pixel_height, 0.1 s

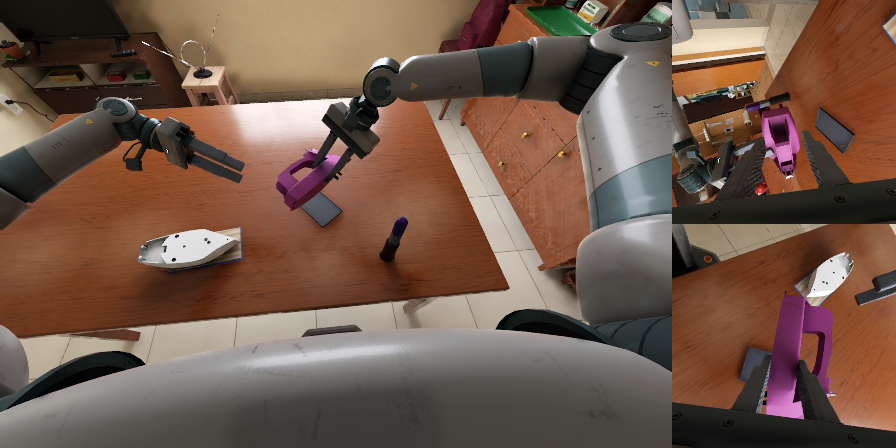R -34 489 449, -49 87 -8, -71 -34 61, 38. L -250 461 421, 87 45 -18, -42 89 20, 56. Base. Camera 713, 0 86 50, 100 0 0

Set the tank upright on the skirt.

R300174234516476503490 L236171251500500500500 B500500500
